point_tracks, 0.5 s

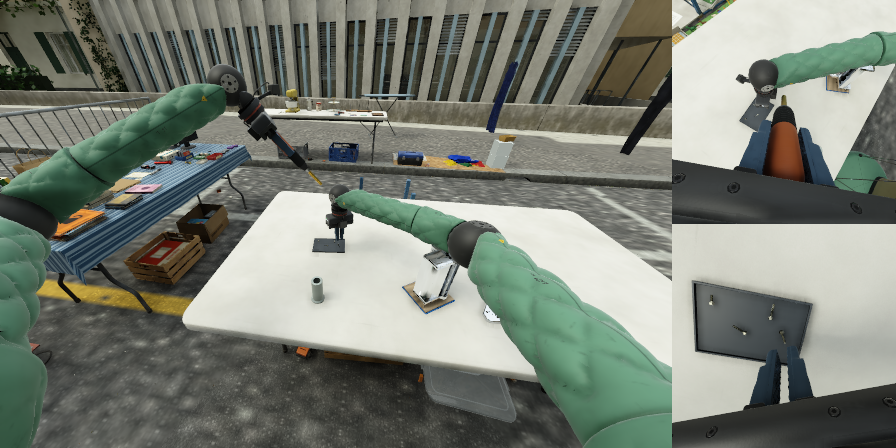R 15 58 1006, 0 82 57, 93 -21 31, 10. L -143 -223 671, 58 54 60, 30 55 -78, 30. Base. Camera 676, 0 -83 -56
0: (338.6, 213.3, 0.938)
1: (335.3, 236.8, 1.001)
2: (341.4, 235.2, 1.010)
10: (255.4, 115.4, 0.599)
11: (288.5, 151.2, 0.652)
12: (286.2, 146.5, 0.691)
base: (0.000, 0.000, 0.000)

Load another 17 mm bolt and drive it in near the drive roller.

0: (338.5, 217.7, 0.949)
1: (335.2, 240.7, 1.012)
2: (341.3, 239.1, 1.021)
10: (255.2, 115.4, 0.599)
11: (287.7, 149.6, 0.664)
12: (286.8, 147.7, 0.680)
